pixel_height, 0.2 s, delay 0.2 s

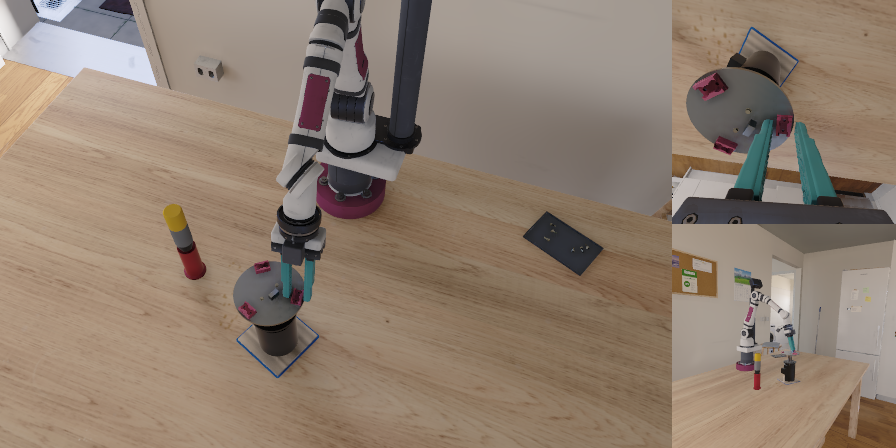R -72 905 499, -6 96 -28, 97 0 -23, 25. Camera 1118, 0 82 58, 100 1 0

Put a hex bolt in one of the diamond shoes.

R309282232502481506500
